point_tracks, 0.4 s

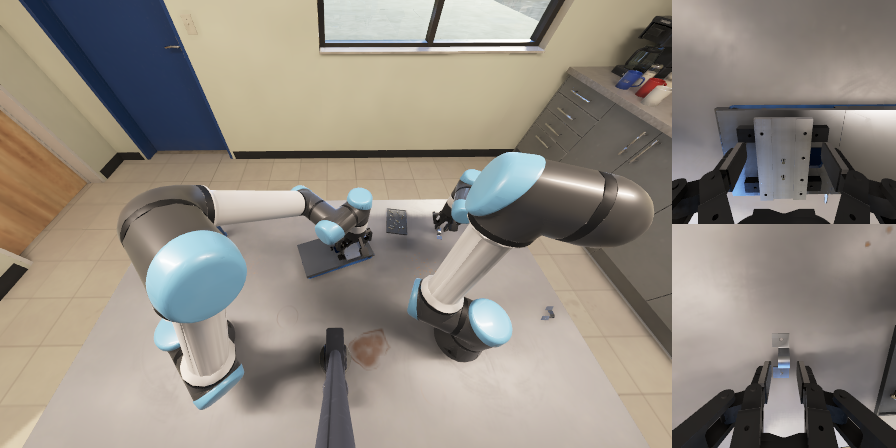R 473 12 998, -1 60 80, -98 -18 12, 29. L 65 94 890, -2 61 80, -94 26 -23, 80. Camera 1616, 0 -60 -80
0: (452.8, 207.8, 0.902)
1: (447.0, 226.6, 0.995)
2: (435.6, 224.6, 1.001)
10: (354.3, 229.0, 0.794)
11: (339.8, 250.3, 0.879)
12: (362.9, 243.1, 0.901)

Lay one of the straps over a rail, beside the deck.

0: (451.1, 210.8, 0.915)
1: (445.5, 228.9, 1.008)
2: (434.3, 227.0, 1.014)
10: (340.9, 219.9, 0.759)
11: (327.1, 243.0, 0.843)
12: (351.5, 235.8, 0.865)
